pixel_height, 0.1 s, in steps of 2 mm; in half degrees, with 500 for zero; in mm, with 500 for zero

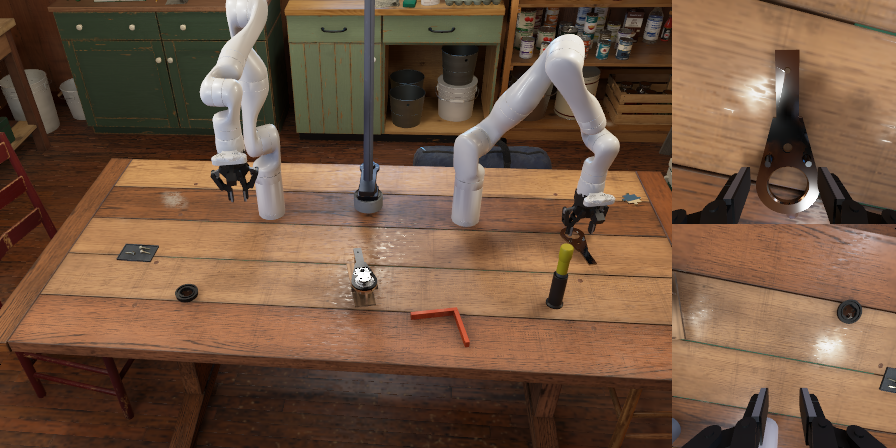R -316 1008 1489, 0 100 0, -100 0 -7, 29. L 717 1248 1585, 0 100 0, -99 0 -12, 62. Camera 2060, -2 60 80, 100 4 0

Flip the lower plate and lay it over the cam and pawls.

R237192526 L579228405
